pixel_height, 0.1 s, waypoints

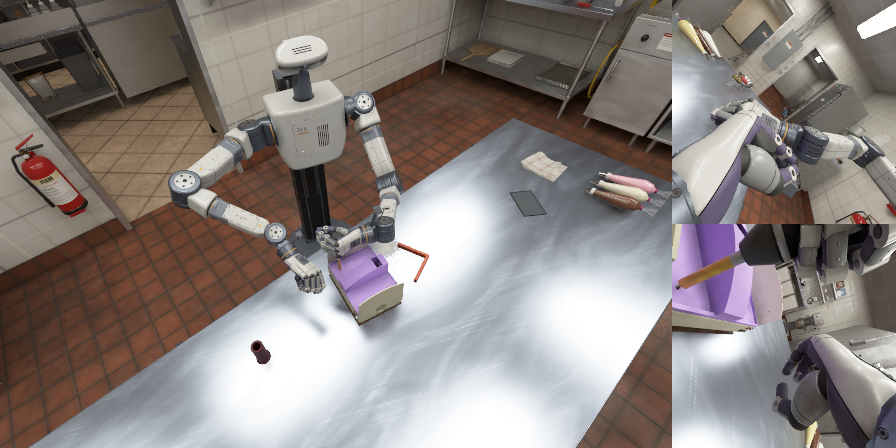R -141 927 519, 2 80 -60, 90 -27 -34, 4, tips 17 33 107, 18 60 108, 6 43 74, -10 40 66, -22 39 59. L -112 810 670, -94 -3 34, 34 5 94, 0, tips 17 -28 123, 21 -41 122, 5 -41 122, -10 -39 73, -22 -38 72. Base. Camera 1075, -5 75 66, 100 7 0

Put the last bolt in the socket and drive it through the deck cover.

R310293148499501501499t500500500i500500500m500500500r500500500l500501499 L317234265501500500500t500497500i499504498m500500500r500499493l501498488 B500500500
